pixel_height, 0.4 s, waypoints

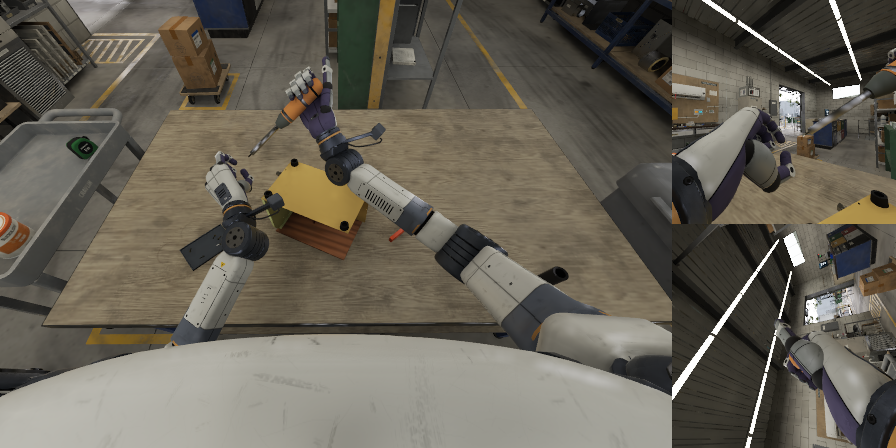R -78 241 518, -49 -87 1, -16 10 98, 0, tips 66 95 79, 22 43 80, 5 39 76, -11 36 73, -29 47 76. L -242 438 445, -2 42 91, 63 71 -31, 5, tips 17 -32 106, 18 -62 108, 7 -43 74, -10 -40 66, -21 -39 59. Base. Head 0 58. Camera 719, 0 85 53, 100 0 0

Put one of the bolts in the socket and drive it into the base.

R266061498513503468500t497501501i500499496m500501494r500501495l500500498 L235170268468535522499t500500500i500500500m500500500r500501500l500500500
